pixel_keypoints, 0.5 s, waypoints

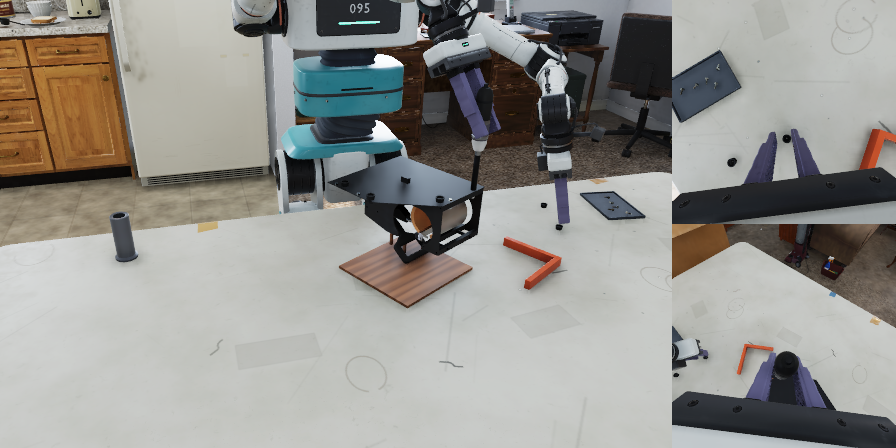R 274 -175 1061, 38 92 5, -72 33 -61, 30. L 535 -22 1369, 23 89 40, -28 46 -85, 27. Base. Camera 659, 0 -88 -47

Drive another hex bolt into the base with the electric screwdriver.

R625261497652351489645356506 L721414500
